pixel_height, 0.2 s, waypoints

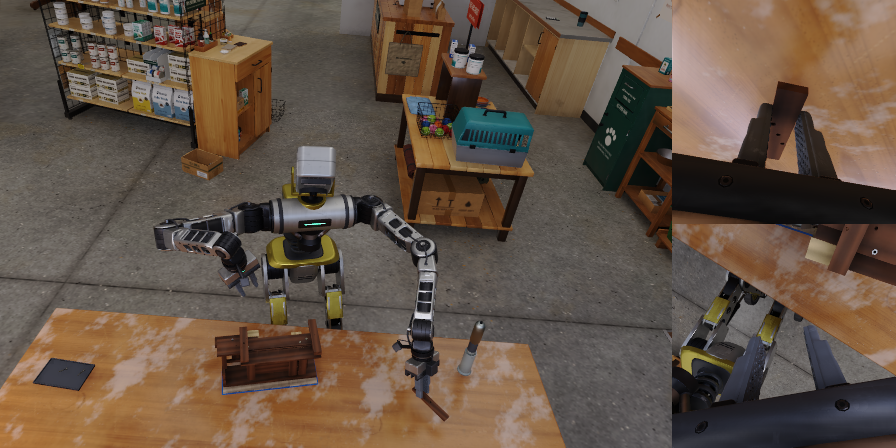R -190 1051 1095, 22 95 22, -74 31 -60, 37. L 363 1271 912, 12 93 -33, 74 14 66, 23. Base. Camera 1346, 4 58 81, 100 -8 0

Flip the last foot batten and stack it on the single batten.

R258295294518518486500 L410382104496498526477 B500500500
